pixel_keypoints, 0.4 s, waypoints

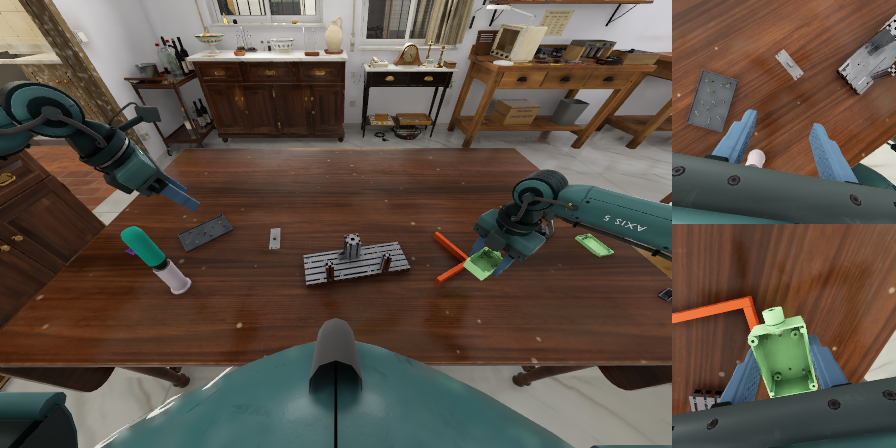R 364 91 543, 1 72 69, 51 59 -63, 50. L -314 -58 466, 29 43 86, 71 50 -49, 60. Base. Head 0 45. Camera 547, 0 -71 -71

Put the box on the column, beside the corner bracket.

R601476487577521487594547494 L285399499
